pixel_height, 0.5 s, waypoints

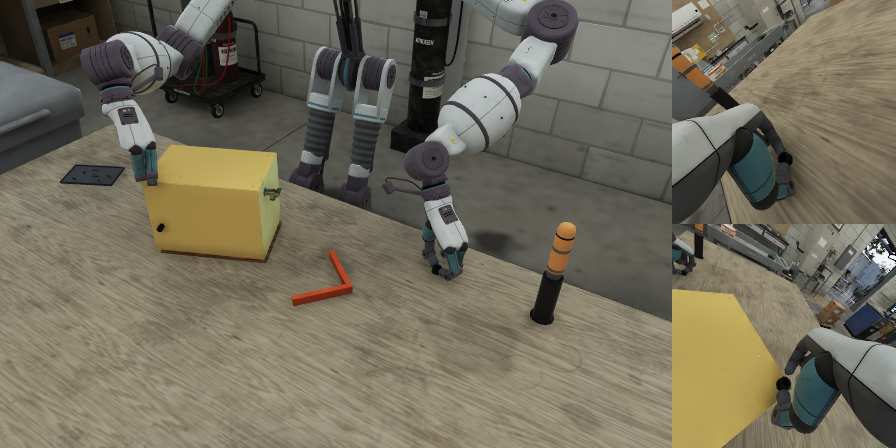R -405 660 1084, 0 100 0, 41 0 -91, 16, tips 24 32 133, 26 83 135, 9 55 93. L 238 856 1007, 0 100 0, -50 0 87, 7, tips 24 -37 133, 27 -73 135, 8 -56 79. Base. Camera 856, 0 58 81, 100 0 0

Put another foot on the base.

R144166217500501500504t500498500i499503500m500500500 L439262024500501500493t500496498i501506497m500500500 B500500500
